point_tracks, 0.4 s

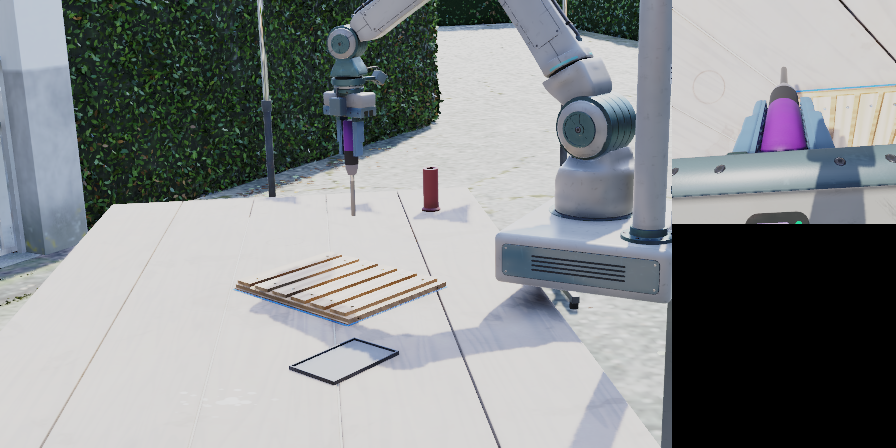R 32 -158 2013, 4 97 25, 71 15 -69, 31. Base. Camera 574, -4 -97 -25
0: (347.9, 91.7, 1.983)
1: (341.6, 147.2, 2.030)
2: (358.7, 149.5, 1.995)
base: (0.000, 0.000, 0.000)

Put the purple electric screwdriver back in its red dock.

0: (371.6, 78.7, 2.061)
1: (369.8, 133.1, 2.098)
2: (376.9, 133.9, 2.083)
